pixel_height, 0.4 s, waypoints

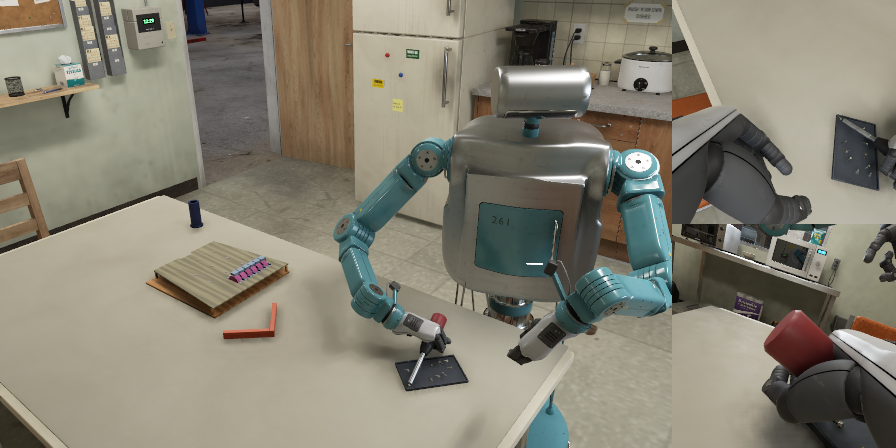R 234 891 1142, 50 86 15, 68 -28 -67, 0, tips 35 65 102, 20 39 67, 5 39 66. L 347 721 937, -9 68 73, 67 -50 55, 14, tips 15 -26 124, 15 -68 125, 7 -44 74. Base. Camera 899, -1 43 90, 100 3 0

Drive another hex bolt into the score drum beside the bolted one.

R440350008500500500500t499501499i502508491m501508492 L518343178500500500499t500500500i500500500m500500500 B500500500
